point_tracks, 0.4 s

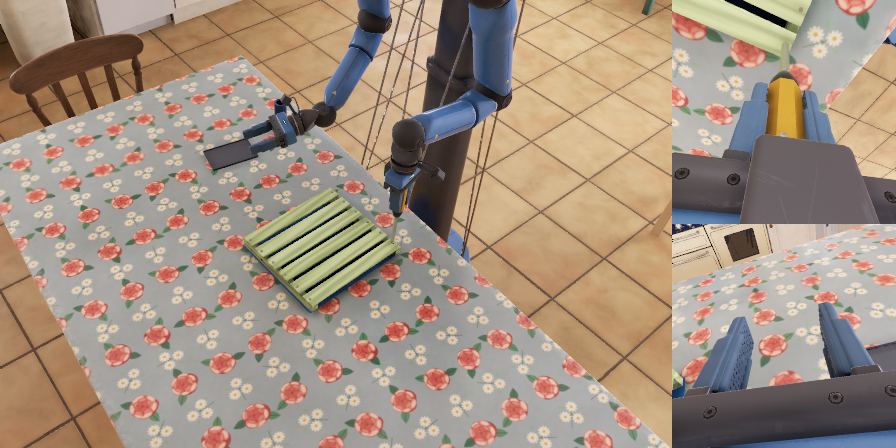R -241 -233 1897, -92 37 -13, -36 -69 62, 58. L 161 -54 1707, -2 68 73, 60 -58 55, 29. Base. Camera 1414, 2 -68 -74
0: (289.3, 126.0, 1.912)
1: (253.8, 149.3, 1.872)
2: (246.0, 132.4, 1.921)
10: (402.9, 166.9, 1.618)
11: (403.4, 196.4, 1.720)
12: (393.0, 207.1, 1.693)
base: (0.000, 0.000, 0.000)

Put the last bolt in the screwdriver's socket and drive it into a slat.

0: (289.3, 126.0, 1.912)
1: (253.8, 149.3, 1.872)
2: (246.0, 132.4, 1.920)
10: (403.0, 165.7, 1.615)
11: (400.5, 198.4, 1.709)
12: (396.1, 202.8, 1.697)
